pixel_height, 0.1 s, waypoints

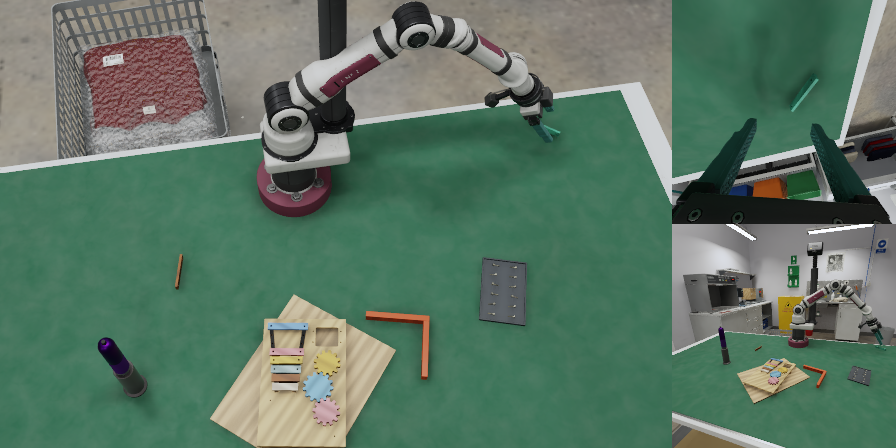R 477 1422 1091, 51 85 10, 13 -19 97, 68. Camera 1504, -1 87 50, 100 1 0

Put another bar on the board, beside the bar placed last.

R546114066501499499500
